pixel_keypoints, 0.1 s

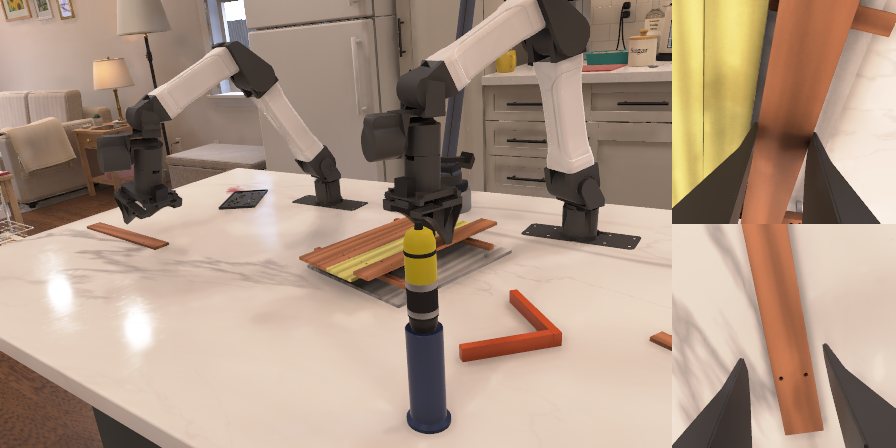R -441 -19 1268, -17 84 52, 65 -30 70, 51. L 178 19 970, 5 96 29, 61 20 -76, 34. Camera 411, -10 -94 -32

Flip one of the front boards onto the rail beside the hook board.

R301414500289492502315480498 L602414503613523505591514501
